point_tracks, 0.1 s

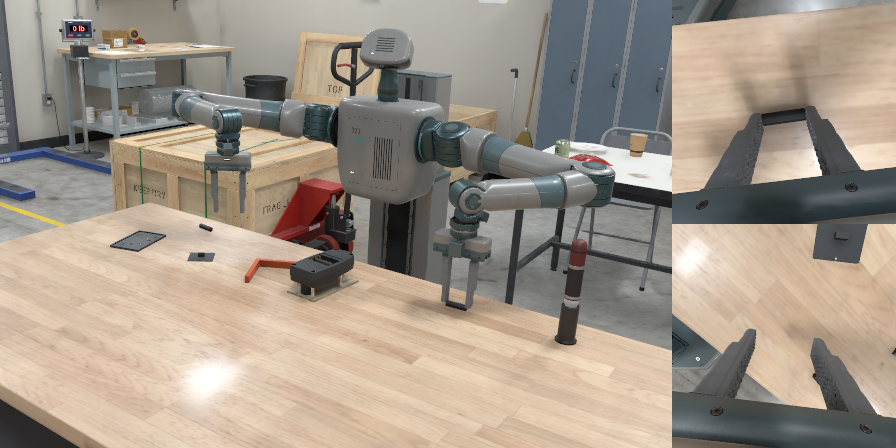R -315 -47 2117, -3 95 31, -100 -2 -1, 65. L 294 183 1742, -4 95 31, 84 20 -50, 51. Camera 730, 3 -95 -31
0: (227.4, 167.4, 2.081)
1: (242.7, 207.4, 2.118)
2: (213.8, 206.7, 2.117)
10: (460.6, 251.9, 1.704)
11: (469.7, 301.8, 1.724)
12: (442.7, 294.5, 1.760)

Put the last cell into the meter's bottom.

0: (220.2, 165.9, 2.108)
1: (234.4, 206.3, 2.137)
2: (207.5, 203.6, 2.154)
10: (460.6, 251.9, 1.704)
11: (468.4, 301.5, 1.726)
12: (443.9, 294.9, 1.758)
